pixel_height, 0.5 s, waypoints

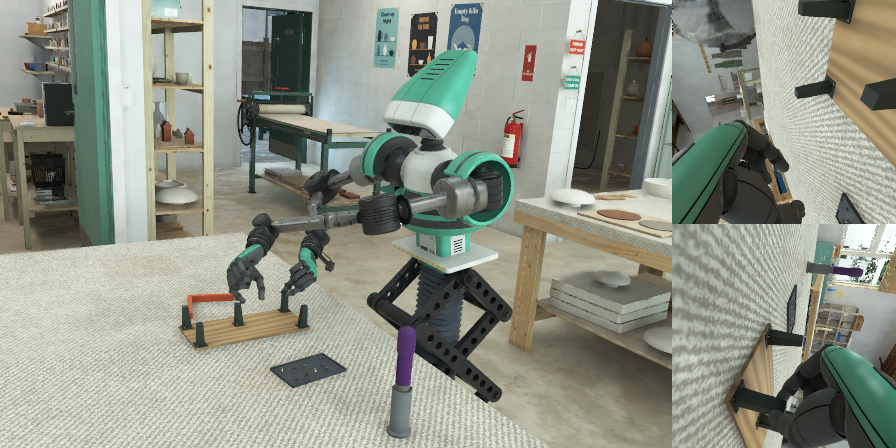R -105 623 1627, -70 57 -44, 51 -4 -86, 1, tips 16 37 124, 15 61 125, 6 45 62, -10 43 56, -22 42 51. L -178 563 1420, 42 58 -70, 86 -2 50, 20, tips 15 -23 125, 15 -71 126, 6 -44 74, -10 -40 66, -21 -39 60. Base. Camera 686, 1 25 97, 100 -5 0

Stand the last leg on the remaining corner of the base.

R286291061500500500499t501511496i502490497m500500500r500500499l501500500 L250296123500500500499t500500500i500500500m500500500r500500500l500500500 B500500500
